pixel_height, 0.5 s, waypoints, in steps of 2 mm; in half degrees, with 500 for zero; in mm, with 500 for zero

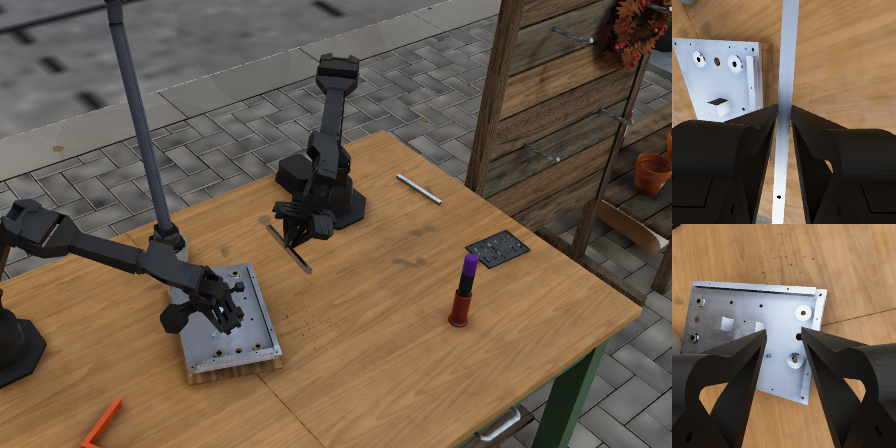R -128 1274 1264, 34 85 41, 49 21 -84, 32. L -21 1298 1525, -34 93 -13, 89 36 28, 11. Camera 2194, 4 63 78, 100 -7 0

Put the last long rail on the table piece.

R235290481541487458499 L279249465445522517490
